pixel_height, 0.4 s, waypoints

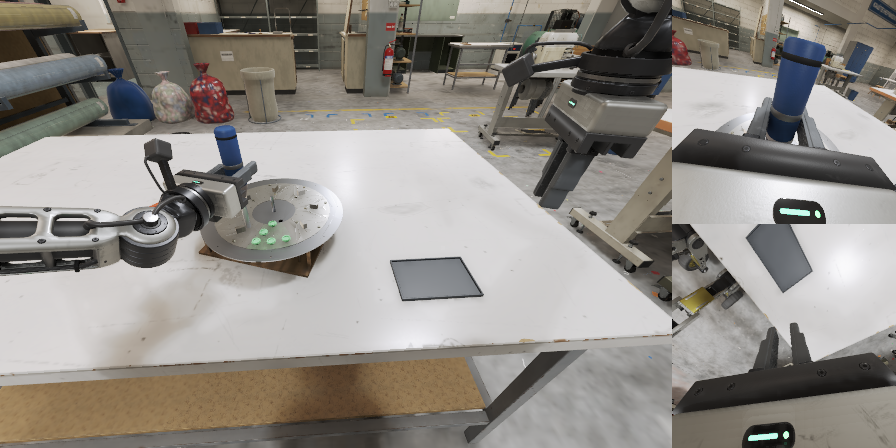R 274 179 294, 0 100 -1, 31 1 95, 18. L -176 220 453, 29 0 96, 96 0 -29, 34. Base. Head -4 38. Camera 397, 0 62 79, 100 0 0

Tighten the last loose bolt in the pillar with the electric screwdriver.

R548192217 L240165178500500500466
